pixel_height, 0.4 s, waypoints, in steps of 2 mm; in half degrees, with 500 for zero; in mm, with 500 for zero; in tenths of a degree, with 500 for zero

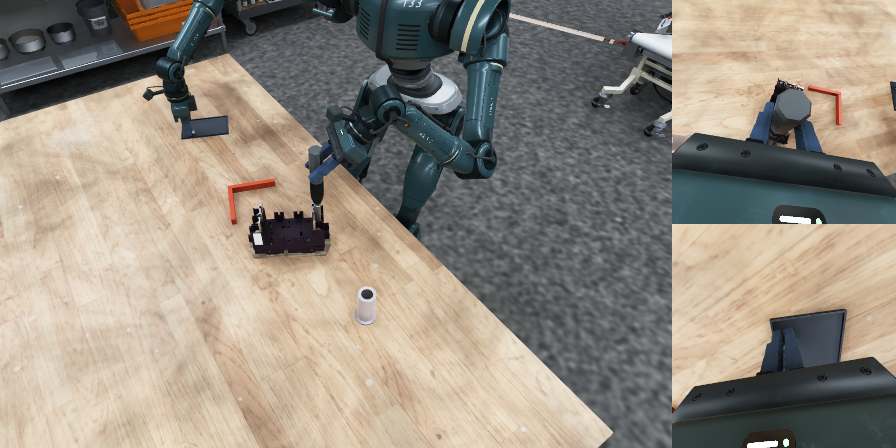R -471 875 1179, 0 100 -1, -27 1 96, 5. L -51 652 738, -72 67 -16, -21 0 98, 29. Base. Camera 1654, 0 75 67, 100 0 0

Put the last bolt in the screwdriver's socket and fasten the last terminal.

R187130388501500500495 L312172497500500499471
